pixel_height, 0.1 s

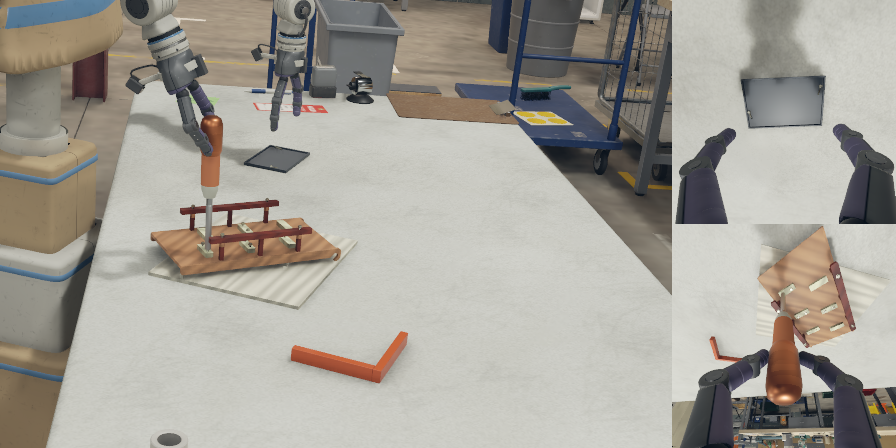R -149 520 1653, 44 90 -5, 14 -2 99, 29, tips 0 -23 145, 0 22 145. L -46 641 2262, 0 100 0, 32 -1 95, 114, tips 0 66 146, 0 -65 146. Base. Camera 739, 3 36 93, 100 -9 0

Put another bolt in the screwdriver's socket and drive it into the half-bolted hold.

R209127243500500500485t500523491i500468485 L285116099500500500499t500500500i500500500 B500500500
